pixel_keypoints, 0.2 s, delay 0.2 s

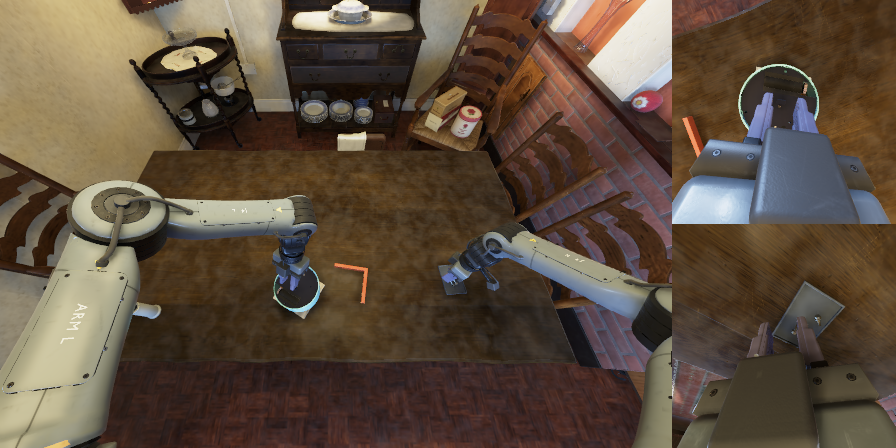R 415 182 816, -5 49 87, 72 -58 38, 34. L -147 180 699, -19 76 63, -86 -43 26, 30. Base. Head 0 62. Camera 880, 0 -47 -88

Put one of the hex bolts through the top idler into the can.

R641553532621579529629565524 L455546500446579500459590500
